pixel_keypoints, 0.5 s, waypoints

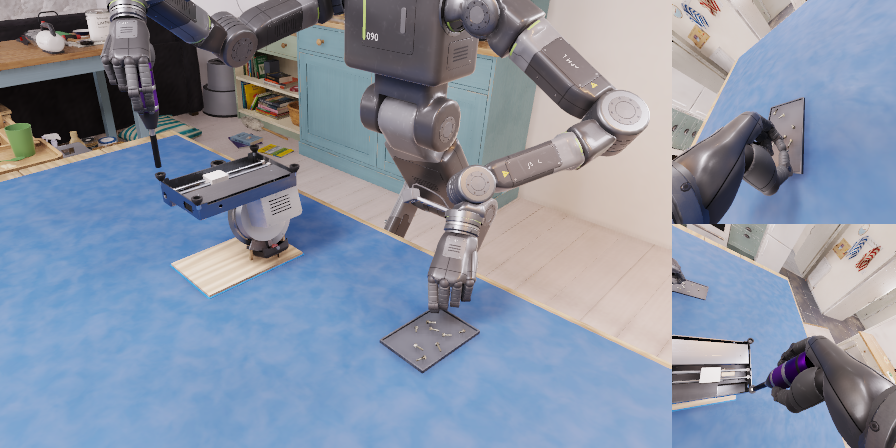R -331 -213 957, 2 88 48, 17 47 -86, 28, tips 15 27 124, 23 71 125, 5 70 125, -10 43 56, -22 42 51. L 181 150 964, -1 89 46, 37 -42 83, 0, tips 18 -40 106, 19 -54 107, 7 -45 65, -10 -42 58, -21 -41 53. Base. Camera 621, 0 -87 -49

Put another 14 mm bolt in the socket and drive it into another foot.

R298210500313313493311320506t503531487i498484495m501486495r500500500l500500500 L608531496602615496599624496t500499499i500502498m500501502r500500501l501500501 B500500500
